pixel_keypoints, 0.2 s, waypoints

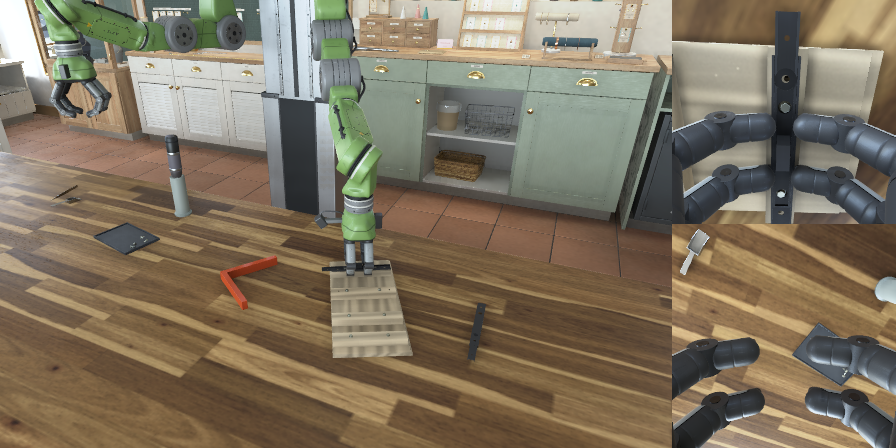R -642 -276 1234, 2 89 46, 100 -1 -2, 26, tips 18 -21 130, 18 21 131, -18 21 131, -18 -21 130. L 47 99 1050, 0 89 46, -5 -46 89, 10, tips 18 13 130, 18 -13 129, -18 -13 129, -18 13 130. Base. Camera 589, -1 -89 -46

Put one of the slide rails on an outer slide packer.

R238266500244339500259338500t500500500i500500500m500500500r500500500 L521494501520561504521574498t500501500i500499500m500499500r500501500 B500500500
